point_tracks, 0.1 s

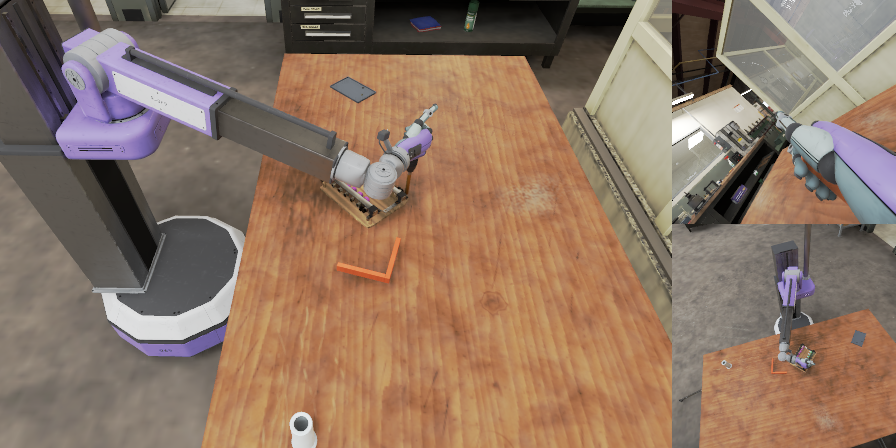R 190 -267 1117, -9 -74 67, 99 -11 2, 0, tips 65 95 80, 22 30 64, 5 29 66, -11 29 68, -28 37 72. Base. Camera 1655, 0 -66 -75
0: (420.4, 147.0, 1.037)
1: (405.9, 117.9, 1.117)
2: (413.8, 117.1, 1.117)
3: (0.065, 0.095, 0.080)
4: (0.022, 0.030, 0.064)
5: (0.005, 0.029, 0.066)
6: (-0.011, 0.029, 0.068)
7: (-0.028, 0.037, 0.072)
base: (0.000, 0.000, 0.000)

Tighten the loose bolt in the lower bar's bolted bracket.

0: (420.8, 140.0, 1.018)
1: (407.0, 110.9, 1.099)
2: (415.0, 110.1, 1.099)
3: (0.065, 0.096, 0.080)
4: (0.022, 0.032, 0.060)
5: (0.005, 0.031, 0.059)
6: (-0.012, 0.030, 0.062)
7: (-0.028, 0.036, 0.069)
